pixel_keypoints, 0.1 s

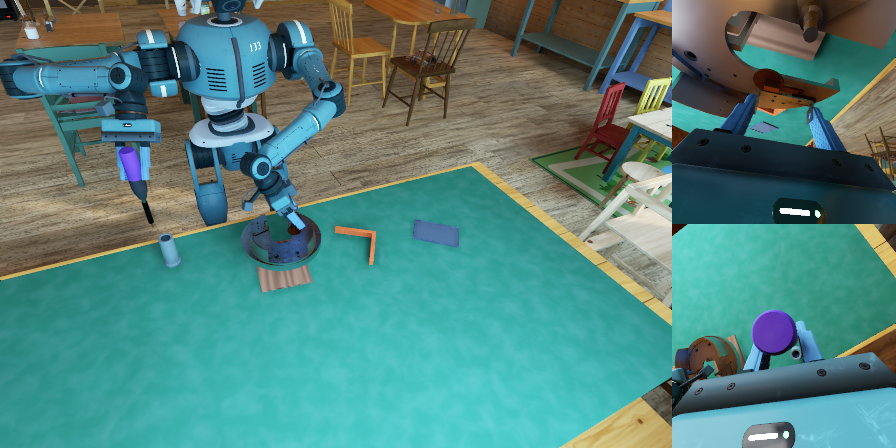R -454 -111 897, 0 99 12, -99 2 -10, 35. L -112 -25 1136, 42 57 70, -29 -64 71, 72. Base. Camera 876, 6 -75 -66

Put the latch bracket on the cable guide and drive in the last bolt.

R296343500304424498295425502 L437447501457473498463500504 B500500500
